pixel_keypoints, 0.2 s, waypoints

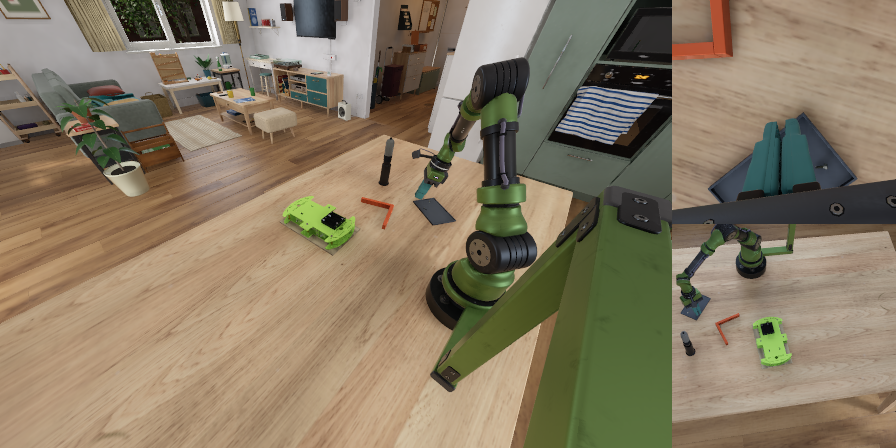R 323 -114 866, -26 68 68, 27 -63 73, 6. Camera 553, 0 -74 -67

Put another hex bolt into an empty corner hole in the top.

R596416483574456478573454469
